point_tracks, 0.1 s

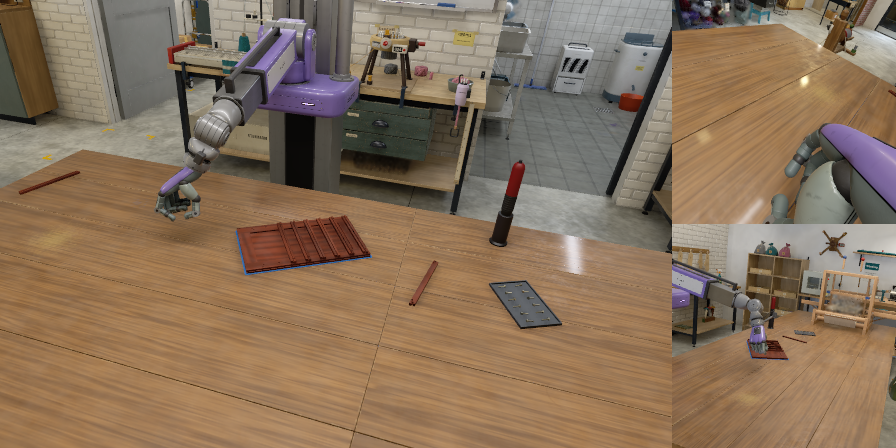R -376 -6 1114, 14 97 22, -99 13 2, 7, tips 18 29 104, 18 66 105, 7 36 86, -9 31 78, -18 33 71. Base. Camera 663, 5 -85 -52
0: (169.8, 171.6, 1.087)
1: (185.8, 219.7, 1.113)
2: (175.0, 221.2, 1.114)
3: (0.018, 0.029, 0.104)
4: (0.018, 0.066, 0.105)
5: (0.007, 0.036, 0.086)
6: (-0.009, 0.031, 0.078)
7: (-0.018, 0.033, 0.071)
base: (0.000, 0.000, 0.000)

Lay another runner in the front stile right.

0: (150.0, 169.2, 1.094)
1: (164.7, 217.5, 1.119)
2: (154.3, 218.6, 1.120)
3: (0.018, 0.030, 0.105)
4: (0.017, 0.066, 0.105)
7: (-0.018, 0.033, 0.070)
